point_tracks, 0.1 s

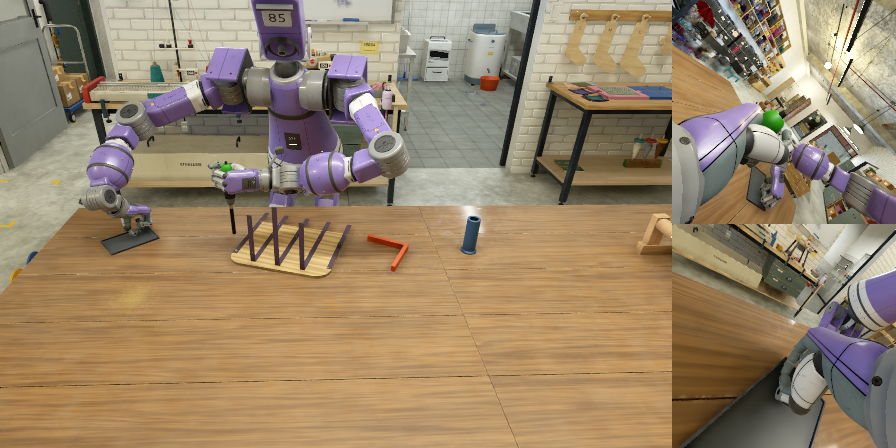R -626 29 1498, 2 82 57, 43 -52 73, 0, tips 18 39 106, 19 52 108, 6 44 64, -10 42 57. L -348 -151 1307, -87 -28 41, 49 -39 78, 0, tips 35 -65 102, 20 -39 66, 5 -38 66, -10 -35 60. Base. Camera 1547, 2 -86 -50
0: (130.1, 200.3, 1.429)
1: (137.9, 233.7, 1.490)
2: (142.5, 230.3, 1.505)
3: (0.018, 0.039, 0.106)
4: (0.019, 0.052, 0.108)
5: (0.006, 0.044, 0.064)
6: (-0.010, 0.042, 0.057)
10: (244.7, 179.4, 1.258)
11: (213.3, 168.1, 1.315)
12: (208.4, 170.3, 1.299)
13: (0.035, -0.065, 0.102)
14: (0.020, -0.039, 0.066)
15: (0.005, -0.038, 0.066)
16: (-0.010, -0.035, 0.060)
base: (0.000, 0.000, 0.000)

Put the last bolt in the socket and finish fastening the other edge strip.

0: (129.9, 199.5, 1.427)
1: (137.7, 232.9, 1.489)
2: (142.4, 229.5, 1.503)
3: (0.018, 0.042, 0.105)
4: (0.020, 0.047, 0.105)
10: (244.6, 179.2, 1.257)
11: (213.3, 168.1, 1.315)
12: (208.3, 170.2, 1.299)
13: (0.034, -0.066, 0.102)
14: (0.021, -0.046, 0.056)
15: (0.005, -0.045, 0.059)
16: (-0.010, -0.044, 0.053)
